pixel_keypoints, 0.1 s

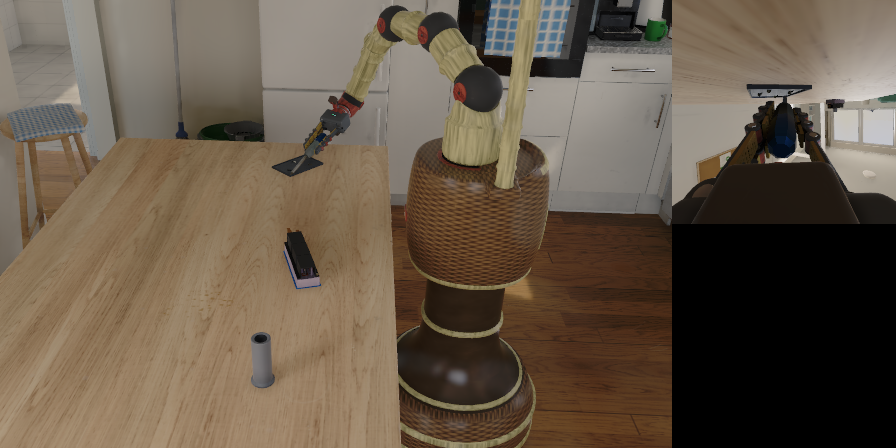R -76 -258 2273, -49 68 -54, 86 26 -44, 29. Base. Camera 944, 1 -87 -49

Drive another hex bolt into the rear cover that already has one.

R494354499472384498481387501 B500500500
